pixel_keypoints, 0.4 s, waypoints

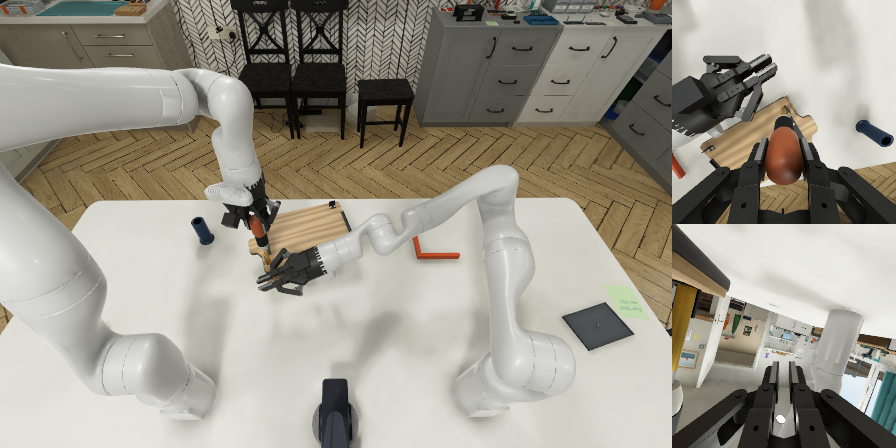R -169 144 757, -92 38 -1, 37 87 -33, 11. L -188 -4 722, -1 64 77, -97 -18 14, 34. Camera 1581, 0 -63 -77

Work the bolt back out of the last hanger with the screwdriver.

R476557499 L409442499412493500429498502
